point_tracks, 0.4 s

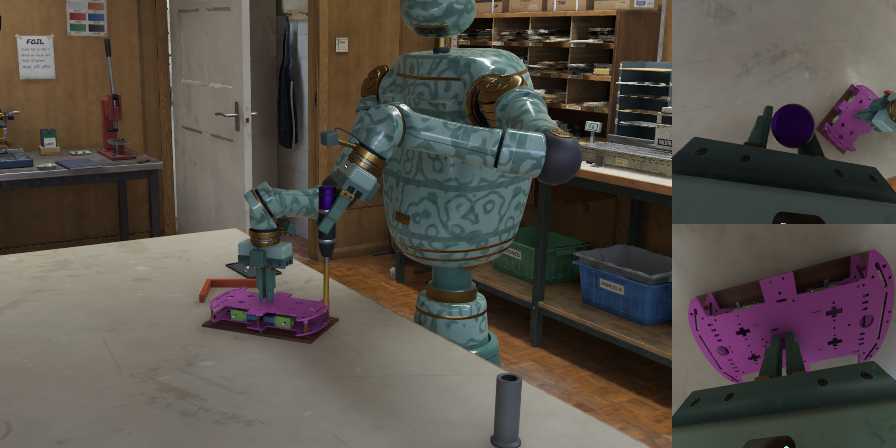R -153 158 1801, 0 97 24, 93 9 -37, 7. L -21 -1 1464, -55 82 11, -15 -23 96, 31. Base. Camera 626, 1 -97 -23
0: (264.1, 242.0, 1.772)
1: (259.9, 294.1, 1.806)
2: (271.0, 295.5, 1.796)
10: (360.7, 166.4, 1.450)
11: (321.3, 218.9, 1.489)
12: (325.1, 225.7, 1.439)
base: (0.000, 0.000, 0.000)

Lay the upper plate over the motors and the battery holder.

0: (264.1, 242.0, 1.775)
1: (261.5, 294.1, 1.807)
2: (269.7, 295.2, 1.800)
10: (360.8, 165.9, 1.450)
11: (321.8, 219.1, 1.484)
12: (324.9, 224.5, 1.444)
